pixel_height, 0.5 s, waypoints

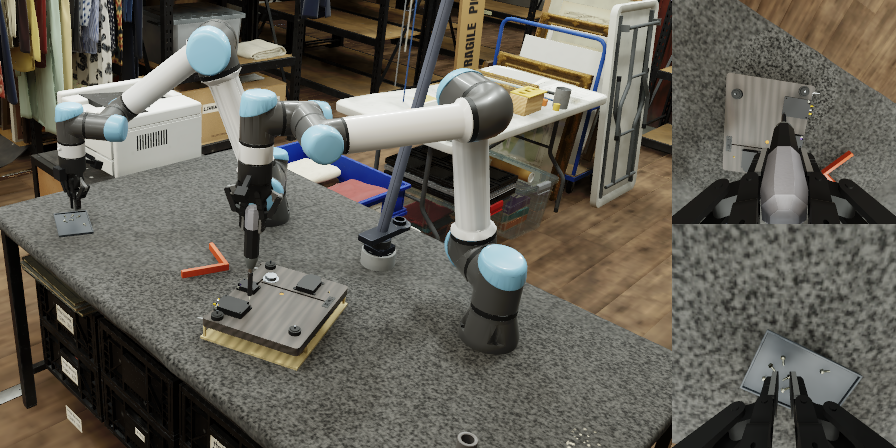R -693 971 1971, -1 100 0, 78 1 -63, 12. L -122 740 1472, 0 100 -1, -97 0 24, 32. Camera 1032, 4 44 90, 100 -9 0

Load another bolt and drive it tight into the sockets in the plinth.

R076203049500501500500 L252224283500500500490
